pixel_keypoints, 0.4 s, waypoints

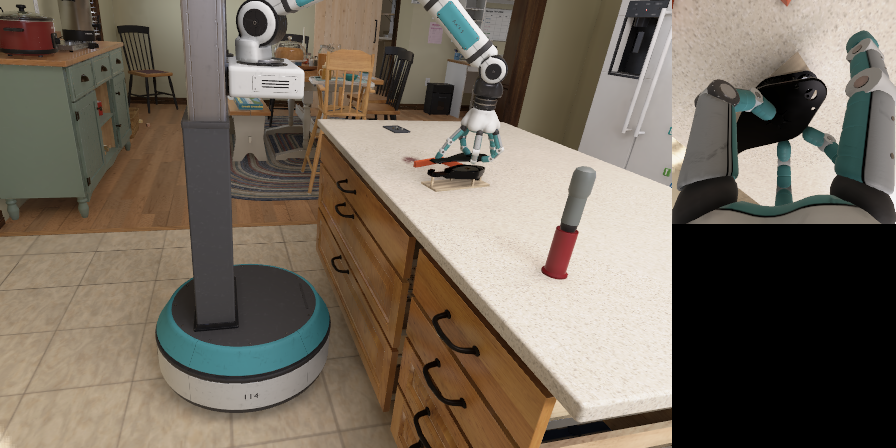R 398 -189 1301, -6 87 49, 35 48 -81, 44, tips 0 -29 131, 97 -31 141, 19 25 133, -18 25 133, -97 -31 141. Base. Camera 1184, 6 -91 -41

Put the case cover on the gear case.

R643350507628405502638415511t500504498i501500500m499498499r502497498l500500500 B500500500
